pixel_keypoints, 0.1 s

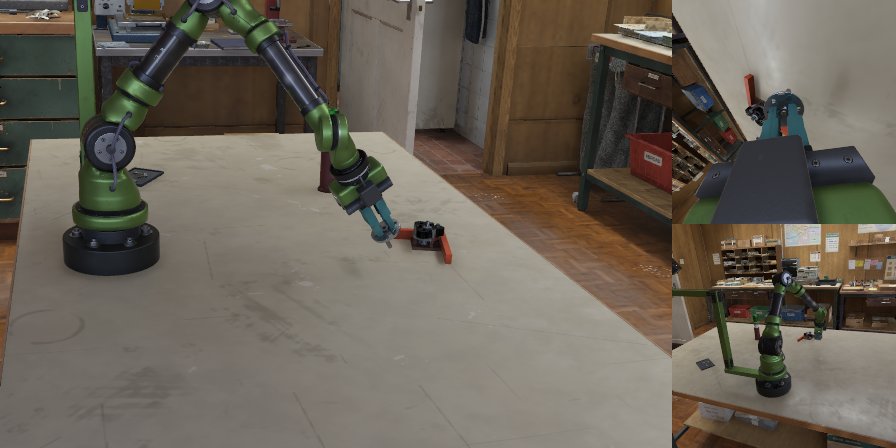R 83 0 1621, 42 70 58, -81 57 -10, 14. Camera 633, 5 -94 -34

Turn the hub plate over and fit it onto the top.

R544405518565485513556491514
